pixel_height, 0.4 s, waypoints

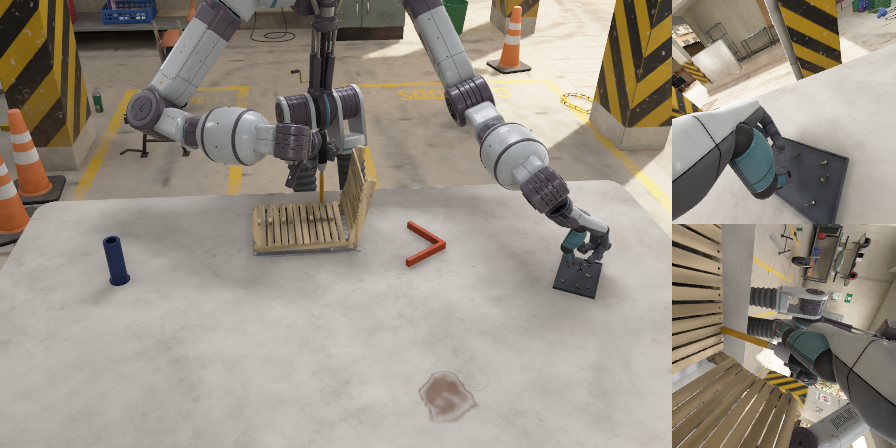R 25 804 1572, 84 44 33, -42 12 90, 0, tips 84 117 98, 31 59 101, 7 50 88. L 605 941 1277, 9 99 -8, -92 5 -38, 1, tips 24 -42 133, 27 -74 135, 9 -54 93. Base. Camera 966, 0 54 84, 100 0 0

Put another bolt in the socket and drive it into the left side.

R344158158500500500500t499500501i500499496m500502495 L585268017500506501501t500500500i500500500m500500500 B500500500
